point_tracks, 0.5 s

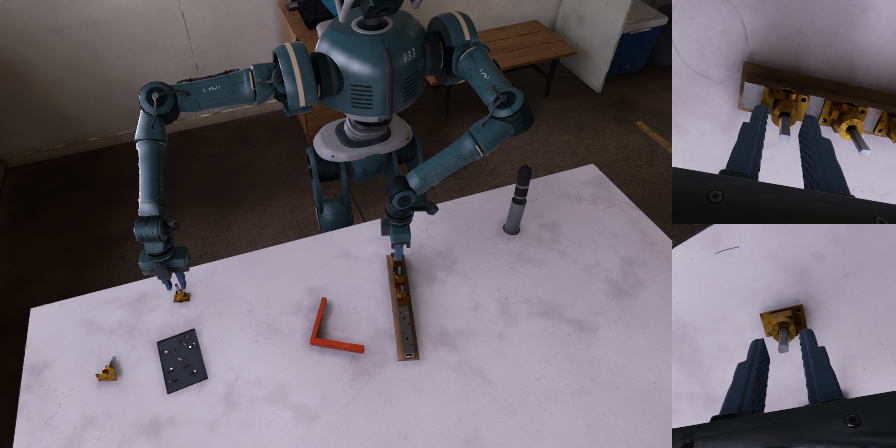R -412 155 1351, 5 68 73, 100 -9 2, 26. L 162 71 1377, 6 70 71, 1 71 -70, 26. Base. Camera 1123, -5 -69 -72
0: (161.6, 253.2, 1.264)
1: (166.1, 284.0, 1.351)
2: (183.9, 282.4, 1.352)
10: (398.3, 218.0, 1.291)
11: (397.7, 256.9, 1.361)
12: (396.1, 243.7, 1.393)
base: (0.000, 0.000, 0.000)

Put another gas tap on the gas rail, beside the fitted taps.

0: (163.9, 258.5, 1.277)
1: (173.1, 288.1, 1.364)
2: (180.8, 287.4, 1.365)
10: (414.0, 207.9, 1.238)
11: (412.5, 249.1, 1.307)
12: (410.7, 235.6, 1.339)
